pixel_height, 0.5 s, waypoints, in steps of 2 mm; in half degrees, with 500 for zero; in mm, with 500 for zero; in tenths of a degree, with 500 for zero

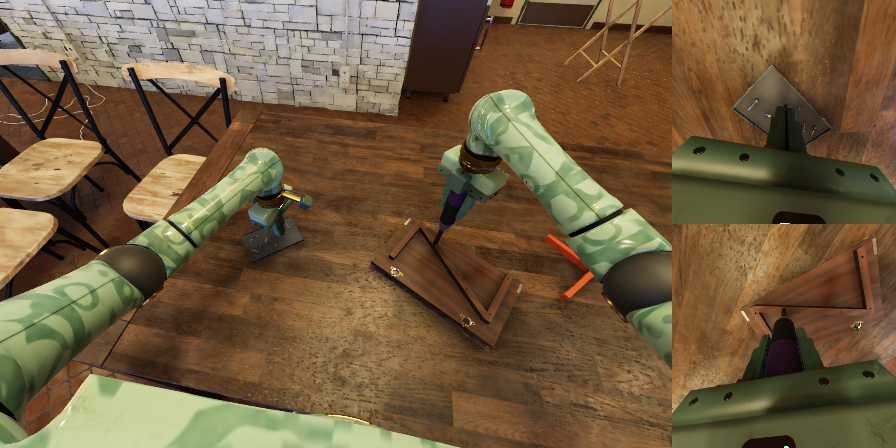R 252 451 391, 0 100 0, 58 0 -81, 33. L -147 586 428, 0 100 0, -47 0 -88, 2. Base. Camera 1395, 0 79 61, 100 0 0

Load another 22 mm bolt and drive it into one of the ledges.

R461213472513500509490 L278229405500500500499 B500500500
